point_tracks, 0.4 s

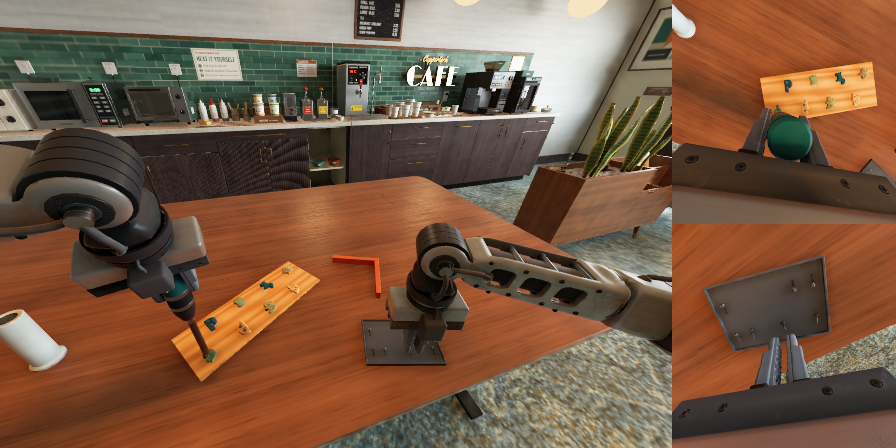R 139 216 421, -1 86 51, 100 1 0, 9. L -235 93 343, -21 61 77, 86 -26 44, 32. Base. Head -10 31. Camera 445, 0 -86 -51
0: (426.2, 296.4, 0.360)
1: (404.3, 343.2, 0.421)
2: (420.3, 343.4, 0.421)
10: (139.3, 241.5, 0.251)
11: (194.9, 280.1, 0.355)
12: (153.3, 293.4, 0.332)
base: (0.000, 0.000, 0.000)
head: (-0.181, 0.533)

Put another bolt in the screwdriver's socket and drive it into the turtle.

0: (424.8, 304.0, 0.367)
1: (403.9, 348.6, 0.428)
2: (420.1, 348.8, 0.428)
10: (139.0, 241.0, 0.251)
11: (191.1, 280.9, 0.352)
12: (157.3, 291.7, 0.333)
